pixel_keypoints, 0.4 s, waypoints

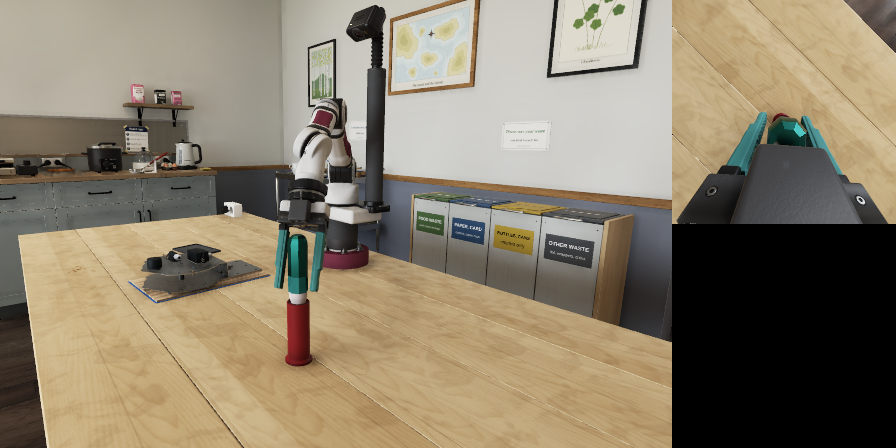R -66 99 713, -10 97 -21, -97 -5 22, 50. Camera 377, 1 -98 -19

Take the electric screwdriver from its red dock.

R468481499466585507454584492
